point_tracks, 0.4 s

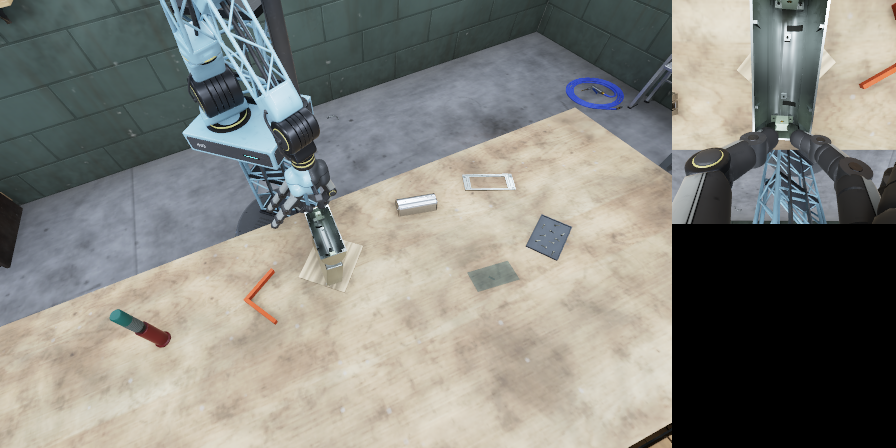R -62 -55 955, 10 55 83, -94 32 -10, 12, tips 0 -18 176, 30 125 157, 0 17 178, -30 125 157. Base. Camera 970, -10 -56 -82
0: (306.7, 176.7, 0.856)
1: (319.1, 202.5, 0.957)
2: (308.6, 206.0, 0.954)
3: (0.000, -0.018, 0.176)
4: (0.030, 0.125, 0.157)
5: (0.000, 0.017, 0.178)
6: (-0.030, 0.125, 0.157)
base: (0.000, 0.000, 0.000)

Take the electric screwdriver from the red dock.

0: (306.0, 174.1, 0.846)
1: (319.7, 200.0, 0.948)
2: (306.5, 204.4, 0.944)
3: (0.000, -0.023, 0.176)
4: (0.030, 0.125, 0.156)
5: (0.000, 0.021, 0.178)
6: (-0.030, 0.125, 0.156)
